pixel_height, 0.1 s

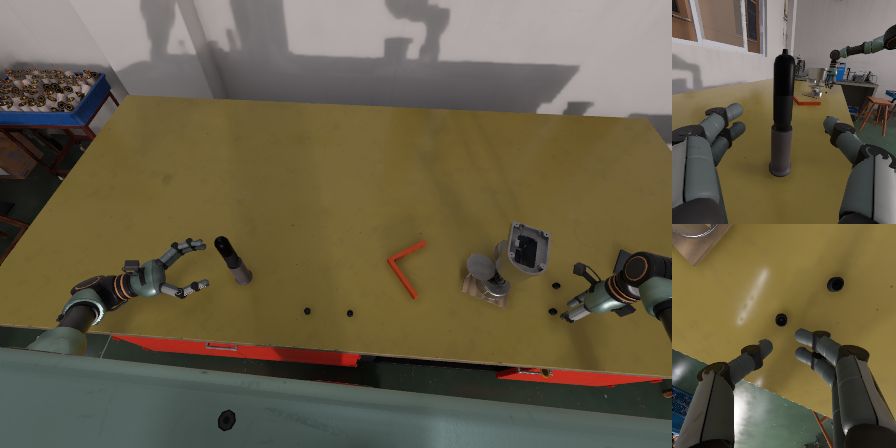R 587 744 219, 0 100 0, 85 0 52, 24, tips 0 -21 146, 12 20 147, -12 20 147. L -328 658 307, 95 -3 33, 33 0 -95, 89, tips 0 54 146, 12 -53 147, -12 -52 147. Base. Camera 799, 0 84 54, 100 0 0

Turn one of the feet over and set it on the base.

R569310052t500500500i500500500m500500500 L199263141500500500501t500500500i500500500m500500500 B500500500
